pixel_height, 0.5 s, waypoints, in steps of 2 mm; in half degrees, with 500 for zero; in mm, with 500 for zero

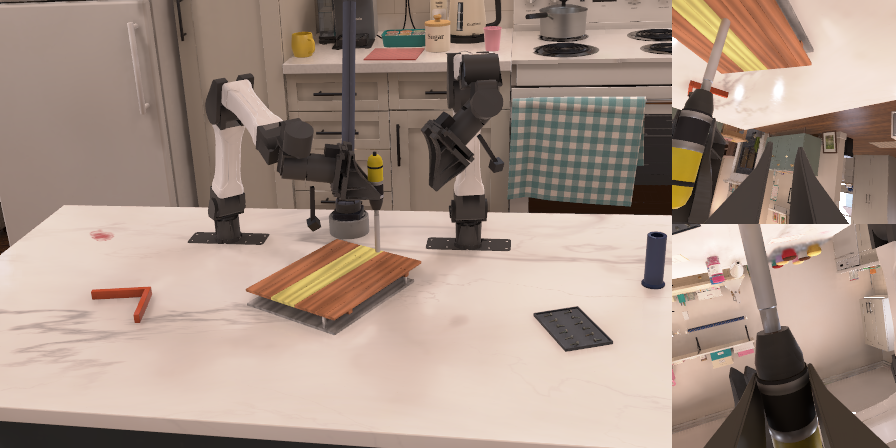R 40 646 1732, 98 18 8, -8 -1 100, 32. L 164 613 1679, -72 66 -22, 31 2 -95, 16. Camera 1634, -2 38 93, 100 6 0

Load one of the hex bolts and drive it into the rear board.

R373193494500500500495 L507251449517493454495
